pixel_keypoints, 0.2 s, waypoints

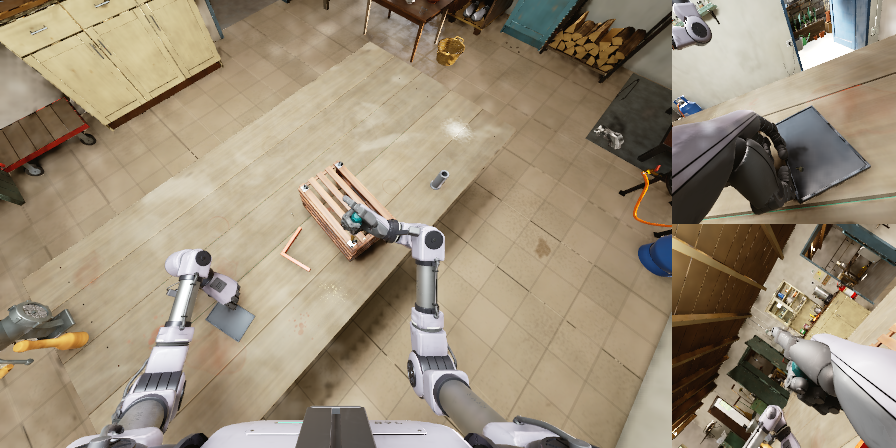R 1 12 563, -89 37 -27, -44 -87 23, 0, tips 68 94 80, 21 32 67, 5 29 60, -10 27 57, -27 38 70. L -383 274 801, -10 52 85, -88 -44 17, 1, tips 16 -35 108, 22 -58 109, 5 -43 74, -11 -40 66, -27 -37 59. Base. Head 0 69. Camera 869, 0 -36 -93

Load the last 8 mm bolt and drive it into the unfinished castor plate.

R539480498502513496497498499t496501500i500502497m500504498r500502495l500501497 L381599500389609501396616499t500500500i500500500m500500500r500500500l500500500
